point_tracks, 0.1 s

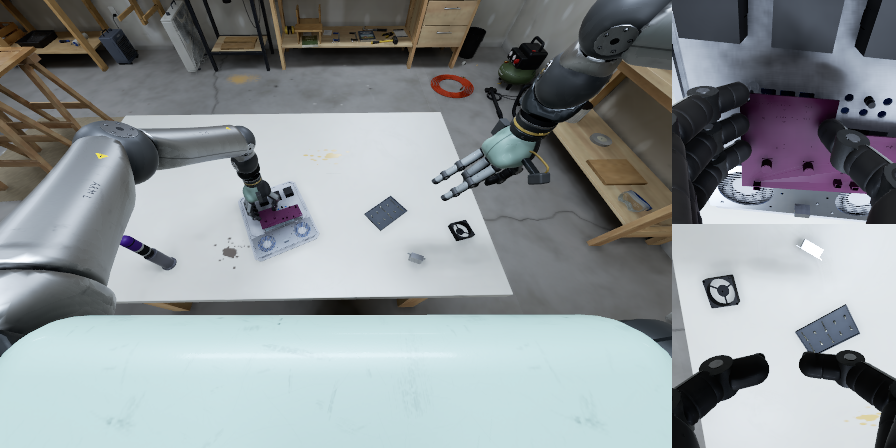R 335 -91 521, 0 50 87, -98 16 -9, 18, tips 0 -19 129, 23 99 132, 0 17 130, -23 103 129. L -272 -52 858, 1 60 80, 90 -35 25, 47, tips 0 33 145, 23 -32 147, 0 -32 147, -23 -31 147. Base. Head 0 60. Camera 764, 0 -50 -87
0: (515.0, 142.0, 0.416)
1: (486.6, 182.7, 0.522)
2: (471.4, 185.1, 0.519)
3: (0.000, -0.019, 0.129)
4: (0.023, 0.099, 0.132)
5: (0.000, 0.017, 0.130)
6: (-0.023, 0.103, 0.129)
10: (254.9, 186.8, 0.762)
11: (272.6, 206.6, 0.867)
12: (255.3, 212.5, 0.850)
13: (0.000, 0.033, 0.145)
14: (0.023, -0.032, 0.147)
15: (0.000, -0.032, 0.147)
16: (-0.023, -0.031, 0.147)
base: (0.000, 0.000, 0.000)
head: (-0.002, 1.049)

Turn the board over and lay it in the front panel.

0: (514.9, 142.2, 0.416)
1: (486.5, 182.9, 0.522)
2: (471.3, 185.2, 0.519)
4: (0.023, 0.103, 0.129)
5: (0.000, 0.018, 0.130)
10: (255.2, 187.6, 0.766)
11: (270.9, 207.9, 0.869)
12: (257.5, 212.4, 0.856)
13: (0.000, 0.019, 0.142)
14: (0.023, -0.024, 0.145)
15: (0.000, -0.024, 0.146)
16: (-0.023, -0.024, 0.146)
